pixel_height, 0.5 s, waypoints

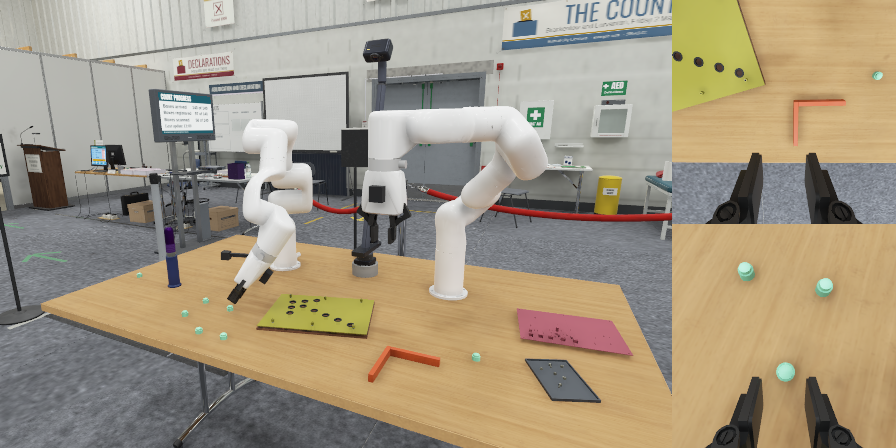R -308 486 1160, -57 82 7, 11 0 99, 34. L 111 243 942, 0 100 1, 89 0 -45, 34. Camera 547, 0 23 97, 100 1 0

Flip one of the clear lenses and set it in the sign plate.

R230300032500500500500 L382231304
